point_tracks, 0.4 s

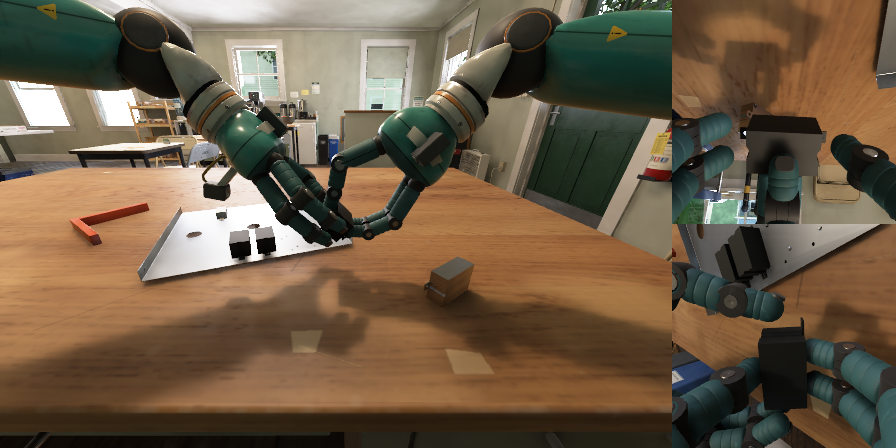R 10 -13 303, -71 65 29, 71 65 29, 21, tips 0 -20 145, 12 19 146, -12 19 146. L -10 -12 303, 70 65 29, -1 -40 91, 62, tips 0 39 146, 12 -40 147, -12 -40 146. Base. Head 0 24. Camera 210, 0 -91 -41
0: (419.7, 142.3, 0.268)
1: (331.0, 202.0, 0.297)
2: (353.9, 223.6, 0.309)
3: (0.000, -0.020, 0.145)
4: (0.012, 0.019, 0.146)
5: (-0.012, 0.019, 0.146)
10: (250.2, 143.0, 0.268)
11: (327.8, 203.1, 0.340)
12: (326.4, 227.4, 0.265)
13: (0.000, 0.039, 0.146)
14: (0.012, -0.040, 0.147)
15: (-0.012, -0.040, 0.146)
base: (0.000, 0.000, 0.000)
head: (0.000, 0.420)

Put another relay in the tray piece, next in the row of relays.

0: (419.5, 142.4, 0.269)
1: (335.2, 206.1, 0.299)
2: (349.8, 219.8, 0.307)
3: (0.000, -0.006, 0.140)
4: (0.012, 0.008, 0.142)
5: (-0.012, 0.008, 0.142)
10: (252.9, 145.3, 0.269)
11: (329.6, 205.0, 0.340)
12: (328.9, 229.0, 0.268)
13: (0.000, 0.037, 0.146)
14: (0.012, -0.036, 0.147)
15: (-0.012, -0.035, 0.147)
head: (0.000, 0.422)
